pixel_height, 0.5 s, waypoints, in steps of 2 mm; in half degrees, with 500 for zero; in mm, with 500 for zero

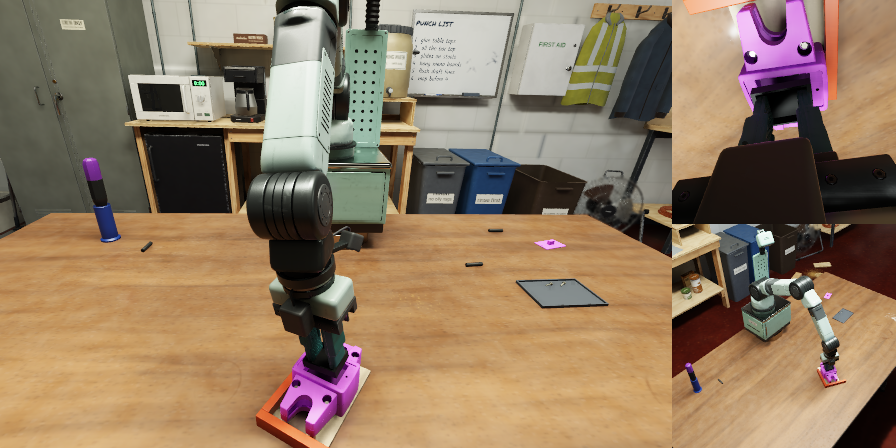R -6 346 345, 17 98 7, -87 11 48, 26. Camera 1187, 1 41 91, 100 -3 0

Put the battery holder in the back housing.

R325352419499499500506
